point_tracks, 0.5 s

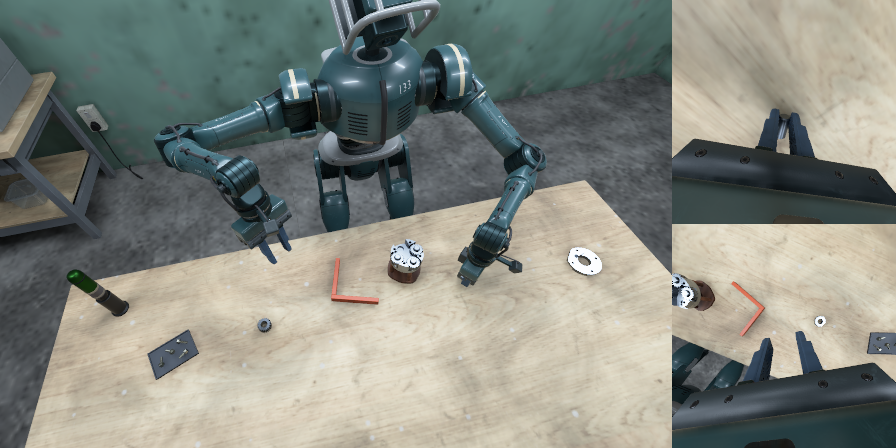R -127 62 762, 25 71 66, -68 61 -41, 33. L 374 157 971, 6 60 80, -64 63 -43, 15. Base. Camera 907, -5 -60 -80
0: (256.5, 211.2, 0.683)
1: (286.7, 243.3, 0.772)
2: (268.9, 258.7, 0.751)
10: (478.7, 256.3, 0.875)
11: (463.9, 282.7, 0.964)
12: (469.8, 274.0, 0.979)
base: (0.000, 0.000, 0.000)

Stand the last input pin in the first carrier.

0: (269.3, 213.5, 0.714)
1: (309.4, 237.7, 0.792)
2: (298.1, 256.1, 0.771)
10: (480.3, 237.8, 0.821)
11: (466.5, 267.7, 0.908)
12: (469.4, 262.4, 0.918)
